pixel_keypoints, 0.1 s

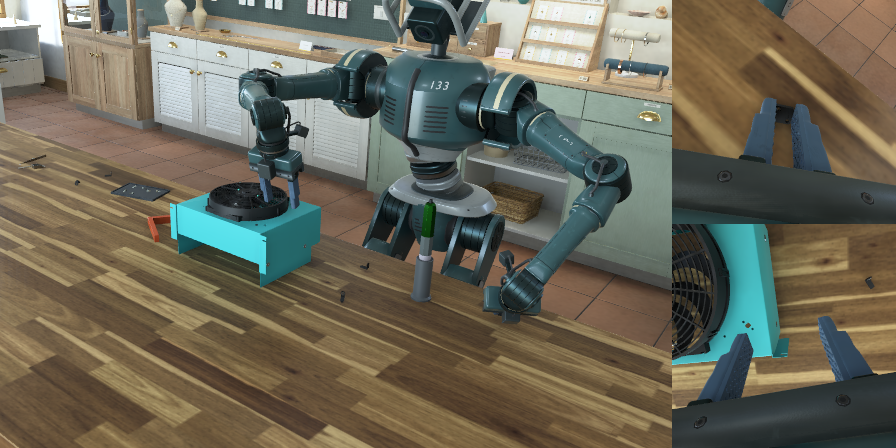R -120 -56 1578, 8 81 58, 86 23 -45, 60. L 366 188 1564, 4 30 95, 99 8 -6, 16. Base. Camera 770, 5 -92 -38

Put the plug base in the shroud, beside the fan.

L675610500669627500660626500 B500500500
